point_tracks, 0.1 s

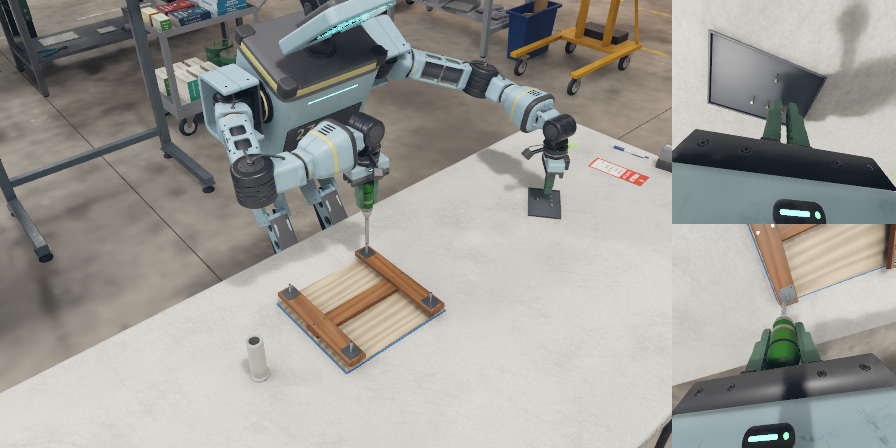R 80 -61 1617, 4 80 60, -86 34 -39, 31. L 651 -108 1903, 5 80 60, 13 -60 79, 9. Base. Camera 1122, -4 -80 -60
0: (365.1, 160.0, 1.545)
1: (373.9, 196.3, 1.627)
2: (357.3, 202.7, 1.607)
10: (553.3, 154.0, 1.830)
11: (546.2, 185.2, 1.914)
12: (547.5, 190.3, 1.891)
base: (0.000, 0.000, 0.000)

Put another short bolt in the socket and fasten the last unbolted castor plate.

0: (365.1, 161.2, 1.547)
1: (368.8, 199.3, 1.623)
2: (362.4, 201.7, 1.615)
10: (553.4, 153.9, 1.830)
11: (546.2, 185.0, 1.914)
12: (547.6, 190.3, 1.891)
